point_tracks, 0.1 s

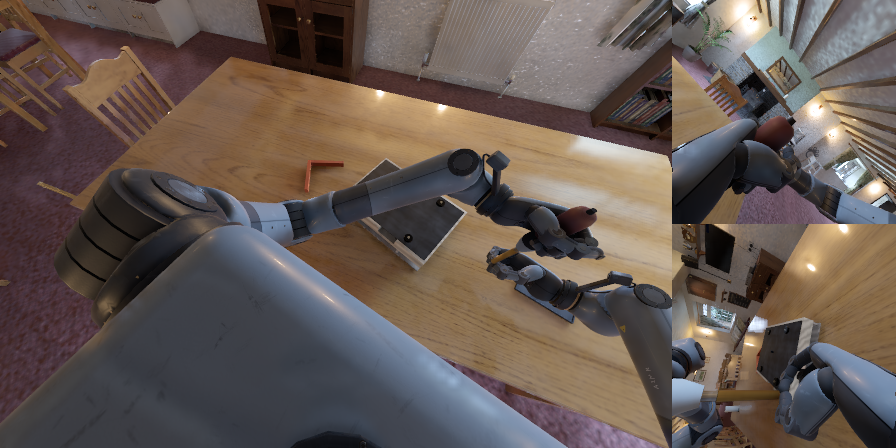R 352 89 525, -99 -11 -3, 3 -52 86, 0, tips 17 39 107, 24 50 109, 6 44 68, -13 41 60. L 358 63 337, 9 87 -48, -100 8 -3, 0, tips 37 -58 105, 24 -37 70, 6 -36 70, -12 -32 64. Base. Head 35 62. Camera 650, 0 -47 -88
0: (538.4, 267.0, 0.529)
1: (490.6, 264.5, 0.517)
2: (485.8, 258.8, 0.534)
3: (0.017, 0.039, 0.107)
4: (0.024, 0.050, 0.109)
5: (0.006, 0.044, 0.068)
6: (-0.013, 0.041, 0.060)
10: (536.7, 198.6, 0.394)
11: (571.6, 266.3, 0.336)
12: (584.7, 265.1, 0.337)
13: (0.037, -0.058, 0.105)
14: (0.024, -0.037, 0.070)
15: (0.006, -0.036, 0.070)
16: (-0.012, -0.032, 0.064)
base: (0.000, 0.000, 0.000)
head: (0.611, 1.086)

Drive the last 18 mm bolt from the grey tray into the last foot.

0: (538.5, 267.1, 0.529)
1: (490.5, 264.7, 0.516)
2: (485.8, 258.9, 0.533)
3: (0.019, 0.041, 0.106)
4: (0.024, 0.046, 0.107)
10: (536.5, 198.8, 0.394)
11: (571.5, 266.4, 0.336)
12: (584.6, 265.2, 0.337)
13: (0.037, -0.060, 0.104)
14: (0.024, -0.046, 0.056)
15: (0.007, -0.044, 0.058)
16: (-0.012, -0.042, 0.055)
head: (0.609, 1.086)
